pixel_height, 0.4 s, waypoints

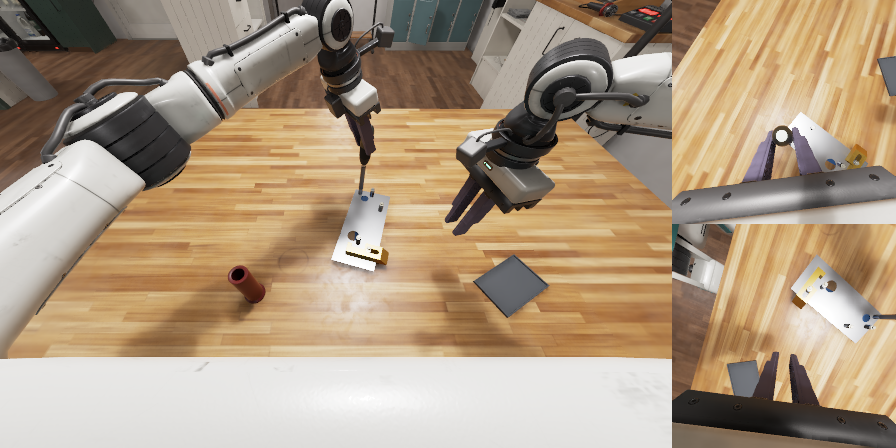R 241 365 258, 0 100 0, -23 0 97, 20. L 72 336 474, 33 92 19, 50 0 -87, 30. Base. Head 0 55. Camera 527, 0 82 57, 100 0 0

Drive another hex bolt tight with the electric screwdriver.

R456222162 L366139205500500499470 B500500500
